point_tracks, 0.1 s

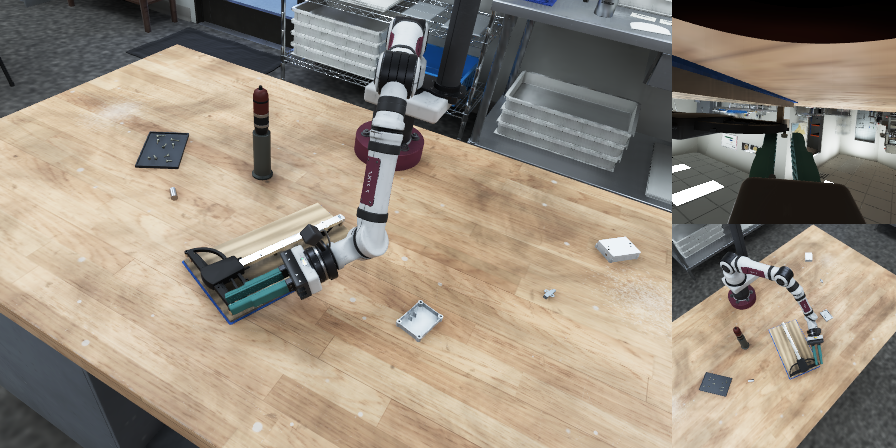R -165 127 822, -90 40 -17, 40 62 -67, 15. Camera 1448, 8 -75 -66
0: (301.2, 270.0, 0.842)
1: (231.3, 293.0, 0.833)
2: (237.1, 308.5, 0.810)

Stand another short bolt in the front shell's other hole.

0: (301.2, 268.6, 0.840)
1: (230.7, 290.3, 0.833)
2: (237.5, 308.5, 0.805)
